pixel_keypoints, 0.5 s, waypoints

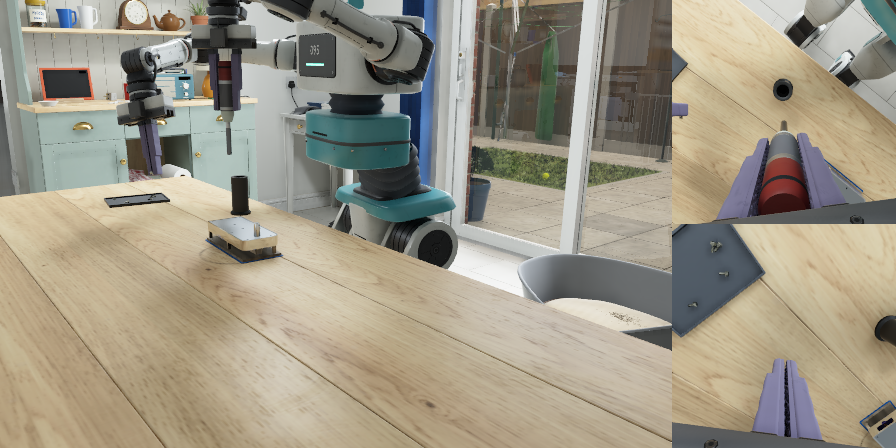R -427 -127 1465, 15 99 1, 94 -14 -30, 2. L -237 -260 1353, 0 97 26, 99 4 -14, 32. Base. Camera 1112, 0 -97 -26

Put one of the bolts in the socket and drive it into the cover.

R329351477333424456339423460 L373232442380323444371323441 B500500500
